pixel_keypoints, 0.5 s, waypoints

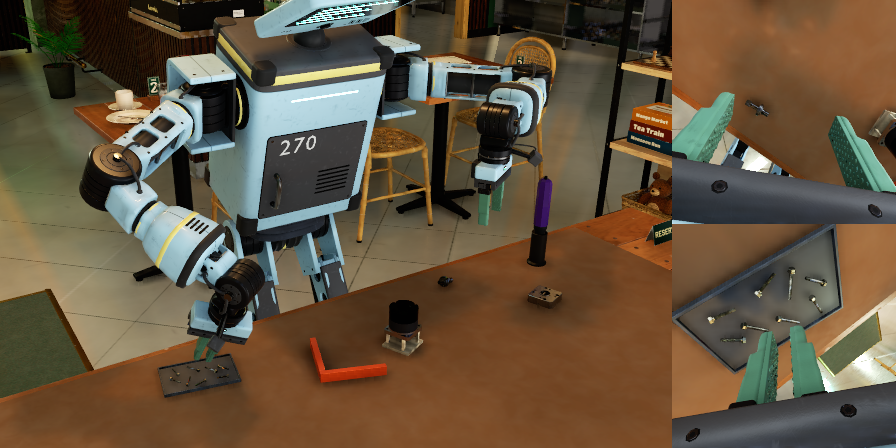R -255 250 1456, -41 70 59, -91 -24 -35, 12. L 338 -26 1652, 1 92 40, -48 36 -80, 80. Camera 870, -1 -91 -40

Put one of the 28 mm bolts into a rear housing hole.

R399644497377687503363691495 L656404500
